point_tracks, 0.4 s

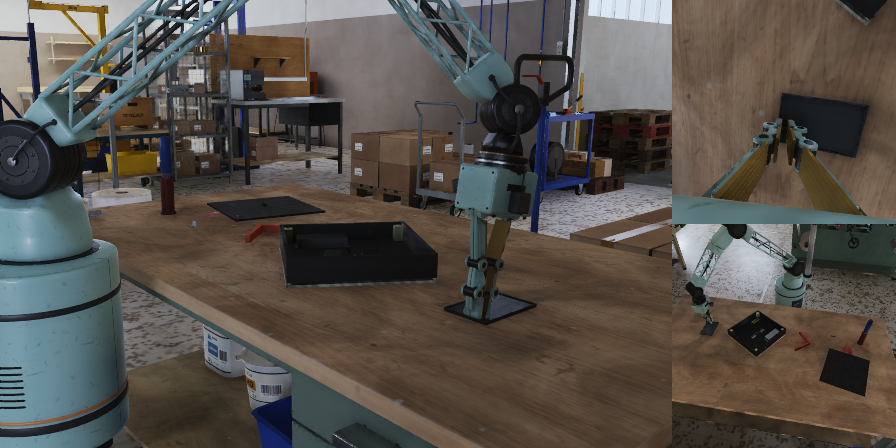R 250 140 1170, -13 99 11, 76 3 65, 10. Base. Camera 419, 0 -98 -22
0: (488.0, 235.8, 1.157)
1: (471.8, 303.4, 1.160)
2: (482.4, 302.7, 1.179)
base: (0.000, 0.000, 0.000)

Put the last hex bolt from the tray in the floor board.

0: (487.5, 238.6, 1.158)
1: (472.2, 306.0, 1.163)
2: (480.7, 305.4, 1.179)
